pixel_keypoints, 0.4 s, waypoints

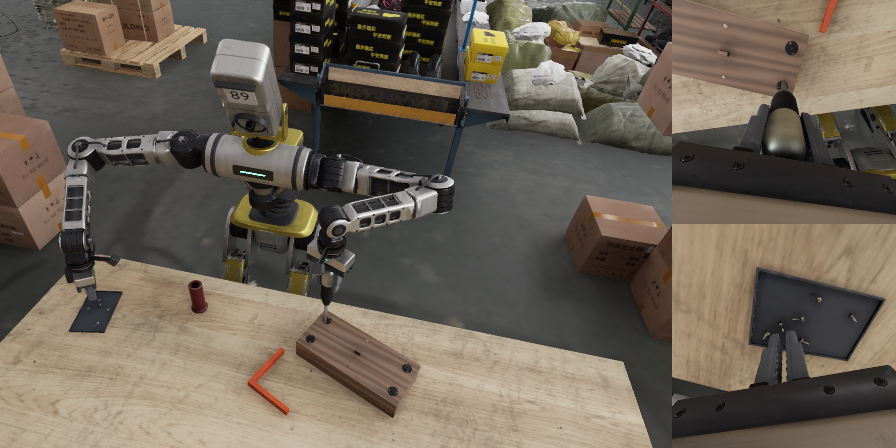R -717 208 1285, -12 78 62, 45 60 -66, 7. L -20 153 1132, -7 76 65, -83 -40 38, 36. Base. Camera 1077, 7 -76 -65

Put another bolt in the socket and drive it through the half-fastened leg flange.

R247560500256598502257611498 L494539503484582501498594505 B500500500
